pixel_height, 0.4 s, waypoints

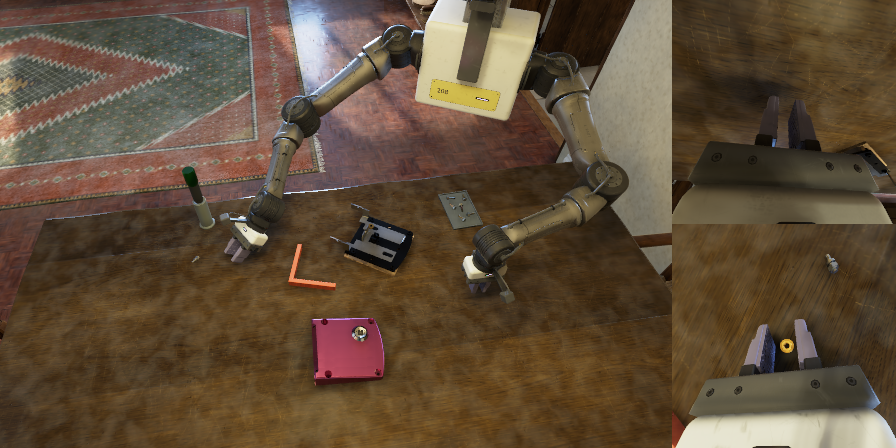R -309 1071 767, -60 64 -48, -63 -1 78, 28. L 363 1038 639, 1 100 -2, -99 1 -14, 16. Base. Camera 1095, -1 77 63, 100 1 0

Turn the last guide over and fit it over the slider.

R234253024500500500480 B500500500
